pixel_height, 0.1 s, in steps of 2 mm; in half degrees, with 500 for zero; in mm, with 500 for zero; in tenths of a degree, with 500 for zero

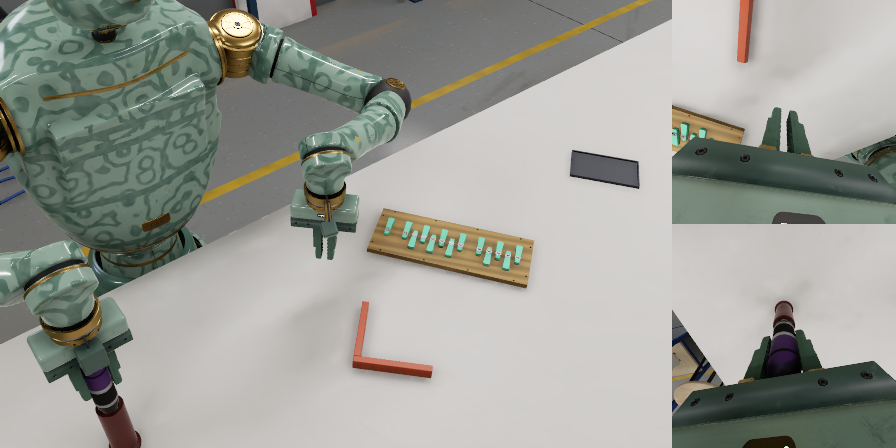R -316 777 518, 0 100 0, 79 0 61, 32. L -15 852 844, -1 100 0, -99 -1 14, 10. Base. Camera 1704, 0 68 73, 100 -1 0

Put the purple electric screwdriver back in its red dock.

R099383462499500500490 L324250426500500500501 B500500500
